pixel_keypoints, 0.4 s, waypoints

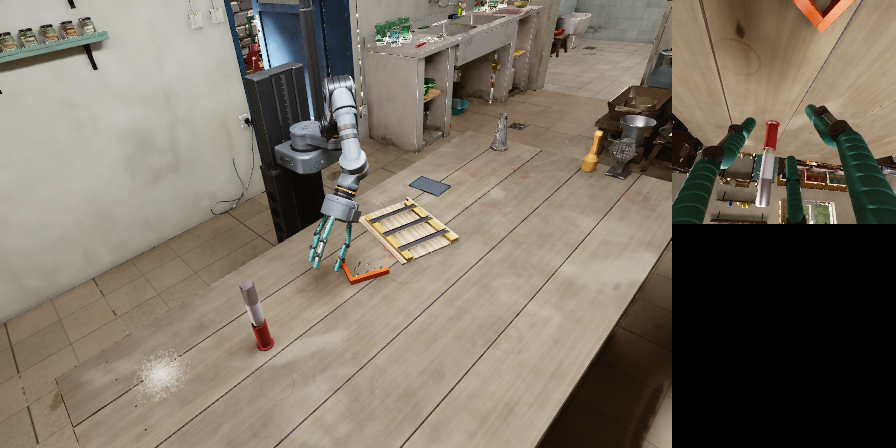R -42 113 1159, -32 95 7, 92 29 26, 80. Base. Camera 1657, -10 -81 -58

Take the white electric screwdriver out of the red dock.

R489506496458554462483571493 B500500500
